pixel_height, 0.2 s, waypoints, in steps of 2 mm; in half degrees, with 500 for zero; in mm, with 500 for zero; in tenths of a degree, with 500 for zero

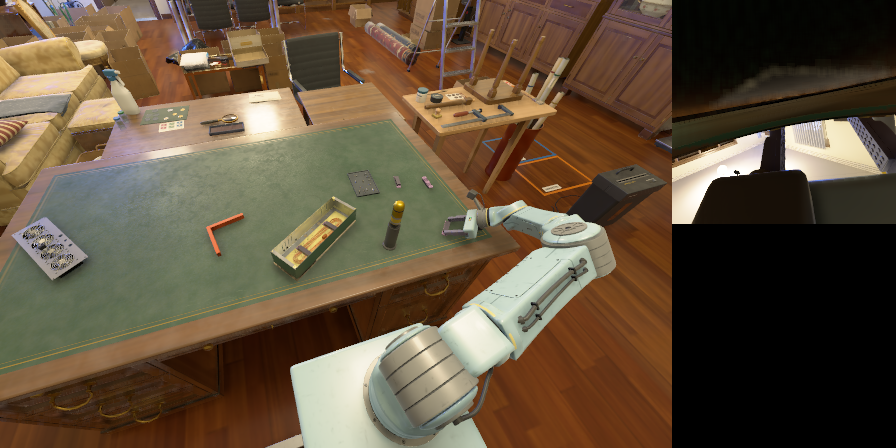R 416 737 641, -76 53 37, -44 -1 -90, 58. Base. Camera 1517, 0 76 65, 100 0 0

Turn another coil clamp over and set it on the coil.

R452217394497500494499 B500500500
